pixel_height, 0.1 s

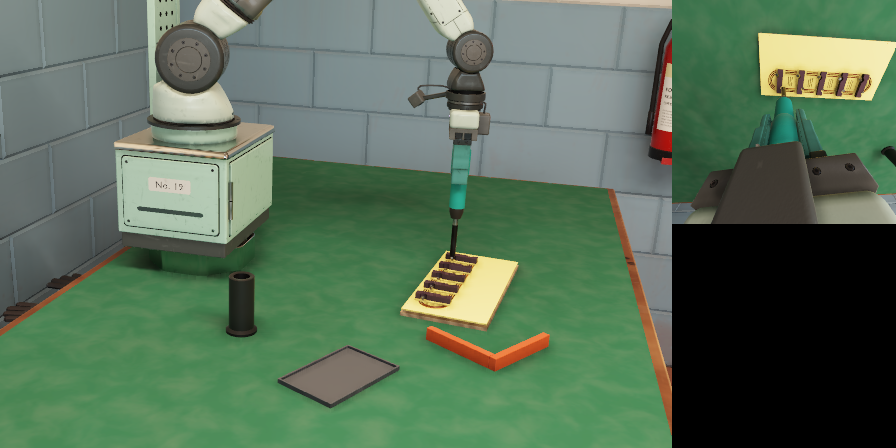R 239 369 1471, 1 100 0, -12 0 -99, 34. Camera 552, 1 31 95, 100 -4 0

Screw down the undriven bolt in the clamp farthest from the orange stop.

R458174182500500500466
